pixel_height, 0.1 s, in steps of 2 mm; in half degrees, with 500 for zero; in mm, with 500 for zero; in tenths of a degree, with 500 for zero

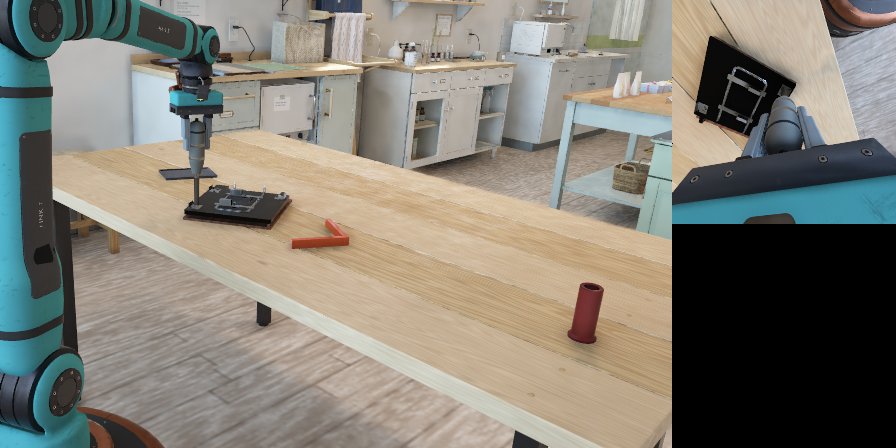R -297 359 1551, 0 100 0, -84 0 -55, 37. Base. Camera 1297, 2 32 95, 100 -7 0

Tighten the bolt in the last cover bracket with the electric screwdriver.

R196146466499500500490 B500500500
